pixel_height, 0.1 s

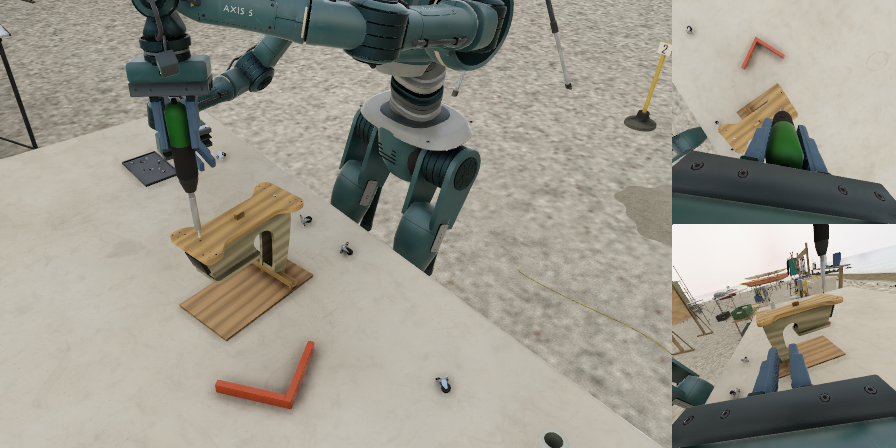R -273 618 1049, 60 14 -79, -79 0 -61, 15. L -236 420 781, 2 99 -14, -100 1 -4, 34. Base. Camera 800, 0 60 80, 100 0 0

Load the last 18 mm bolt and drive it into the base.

R204162182 L180140376500500500466
